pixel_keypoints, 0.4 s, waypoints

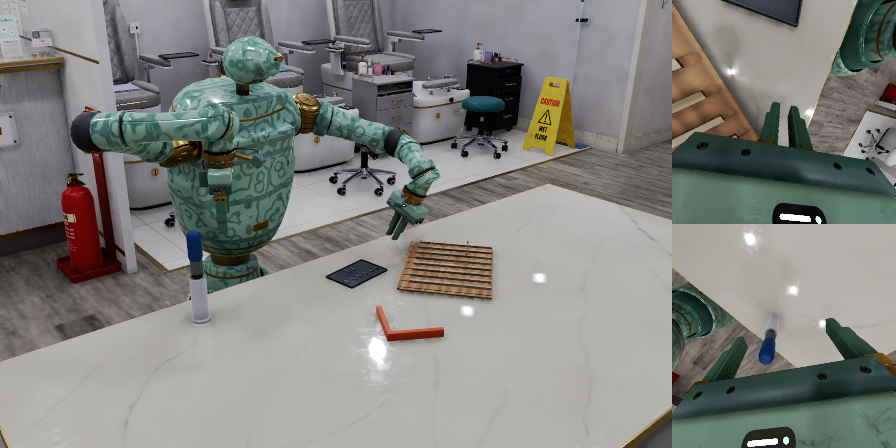R -246 -14 1459, 0 93 38, 12 38 -92, 110. L 167 28 1947, -37 80 46, -63 -59 51, 13. Base. Camera 816, 0 -93 -38

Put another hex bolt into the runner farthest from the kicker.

R384411500390474500386506500 L564469491543507499545519495
